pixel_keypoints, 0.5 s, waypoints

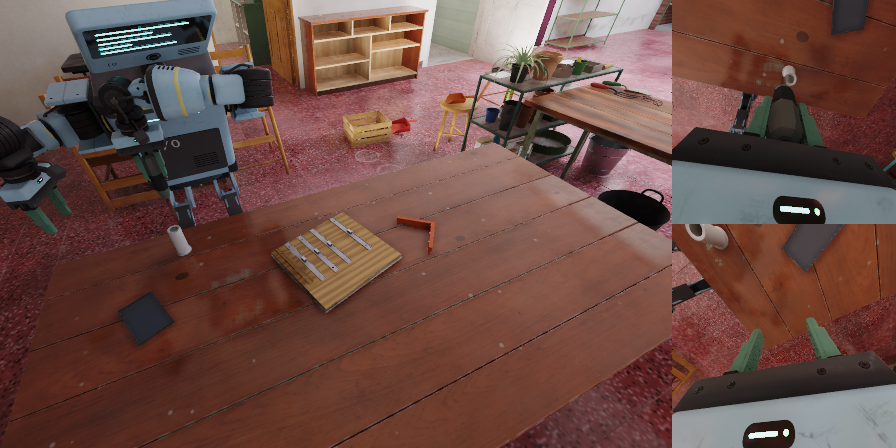R -670 -12 769, 3 76 65, 16 64 -75, 60. L -496 -140 877, 4 77 64, -91 29 -30, 34. Base. Camera 766, -3 -75 -66

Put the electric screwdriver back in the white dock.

R190427500230475500214506499 L295365511310428516318425504 B500500500
